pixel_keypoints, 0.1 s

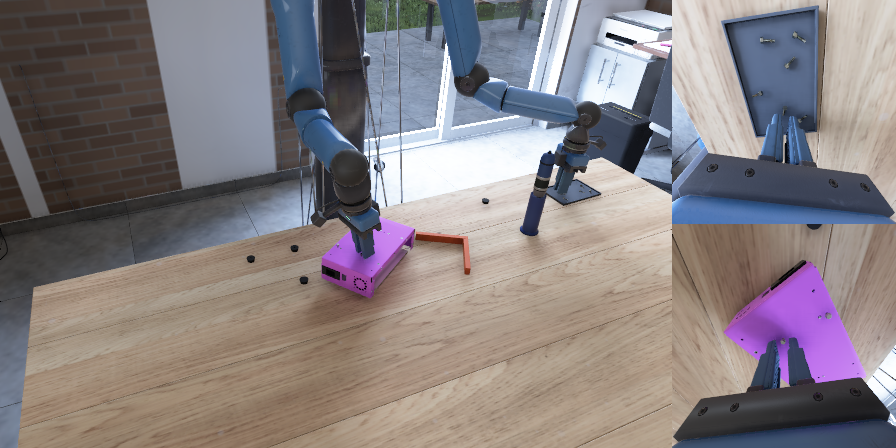R 65 56 1160, 17 75 64, -54 -47 70, 16. L 657 -106 1501, -6 83 55, 12 56 -82, 10. Base. Camera 1547, 0 -83 -56

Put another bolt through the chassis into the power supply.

R520474500 L734391502725451500719442504 B500500500
